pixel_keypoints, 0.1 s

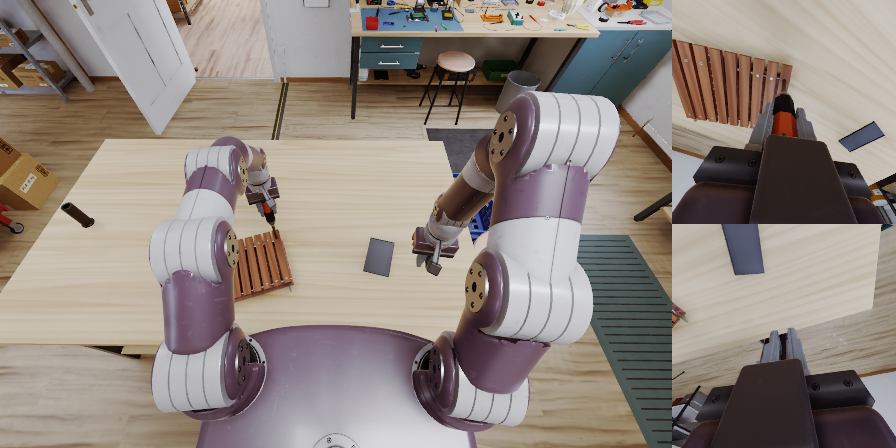R 231 97 748, -1 56 83, 99 12 -7, 12. L -225 -45 942, 0 57 82, 95 -27 19, 31. Base. Camera 1731, 0 -55 -83

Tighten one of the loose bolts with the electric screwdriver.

R600518501580552501592555501 L424443503435478500429480506 B500500500
